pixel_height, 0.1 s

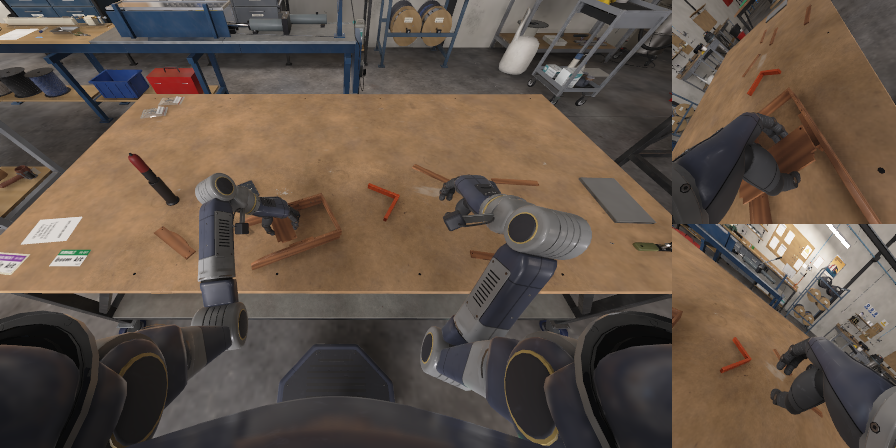R 269 414 343, -1 94 34, 0 -34 94, 30, tips 15 25 125, 24 69 126, 6 69 126, -10 40 66, -21 39 60. L -169 589 394, 0 100 0, -92 0 -40, 54, tips 16 -15 124, 23 -83 125, 6 -83 125, -10 -43 56, -22 -42 51. Base. Head 0 55. Camera 668, 0 82 57, 100 0 0

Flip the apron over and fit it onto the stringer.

R447205254t500500500i500500500m500500500r500501500l500500500 L282228078501500500485t501479497i499511499m500509499r500500500l500500500 B500500500
